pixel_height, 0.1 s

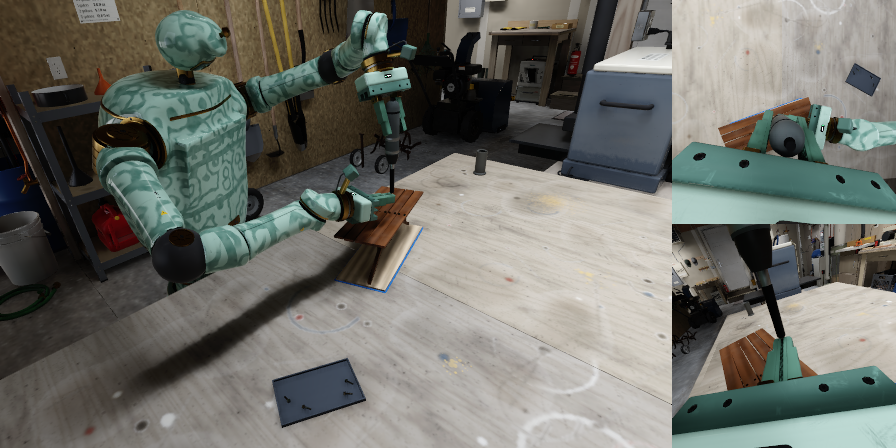R 101 414 864, 84 17 52, 53 0 -85, 2. L 113 244 865, 22 91 -35, -85 0 -53, 31. Base. Camera 601, -3 48 87, 100 6 0

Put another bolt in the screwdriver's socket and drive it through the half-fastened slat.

R387197188500500500498 L393127357500500500469 B500500500
